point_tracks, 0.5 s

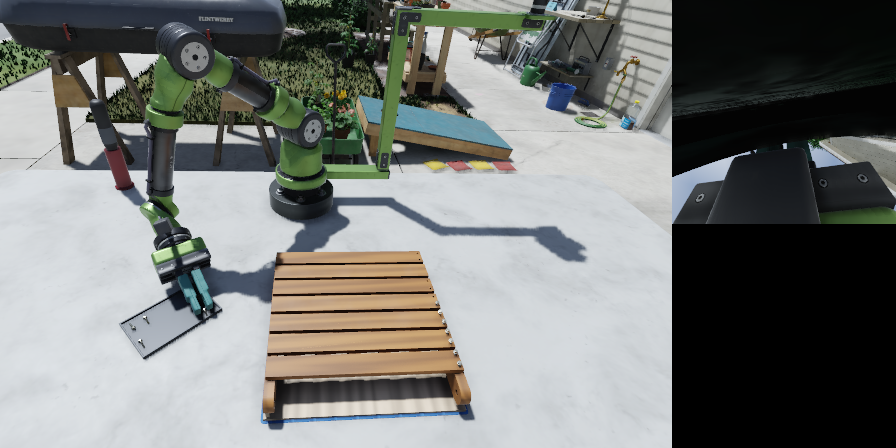R -246 147 672, 51 80 -32, 81 -32 49, 11. Camera 551, 5 -80 -60
0: (176.7, 249.3, 0.711)
1: (192.4, 306.7, 0.664)
2: (209.1, 299.5, 0.680)

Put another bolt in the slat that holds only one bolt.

0: (176.6, 249.3, 0.711)
1: (195.3, 305.4, 0.667)
2: (206.1, 300.8, 0.677)
